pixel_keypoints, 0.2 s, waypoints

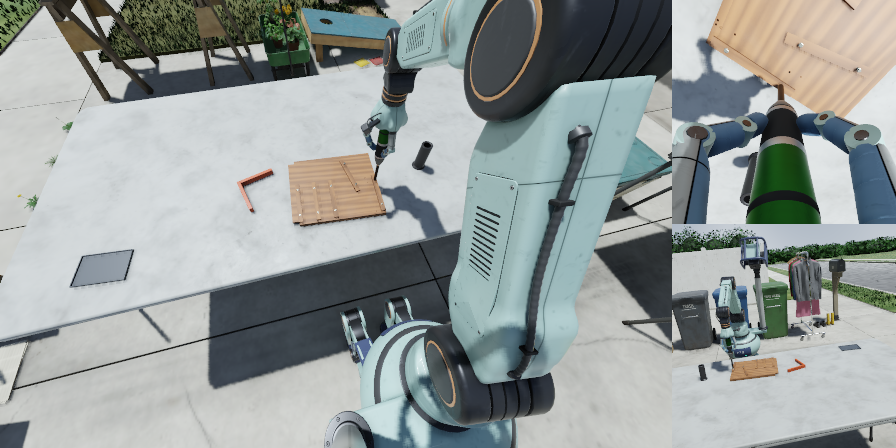R 136 -229 670, -1 47 88, -23 -86 46, 28, tips 0 -24 146, 18 10 146, -18 11 146. Base. Head -14 62. Camera 650, 0 -47 -88

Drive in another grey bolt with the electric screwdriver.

R552335515546394518542383508t500528484i468481475m533480474 B500500500 E499499
